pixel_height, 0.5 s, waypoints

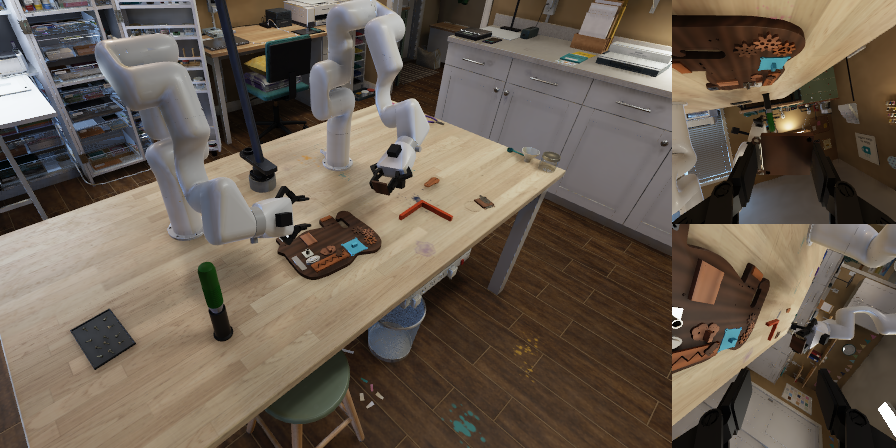R -78 652 847, 69 30 65, -8 -87 49, 67. L 162 657 1012, -50 35 -79, 79 -18 -58, 55. Camera 826, 2 63 78, 100 -2 0

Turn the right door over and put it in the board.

R299205192568513519500 L350186191496519549489
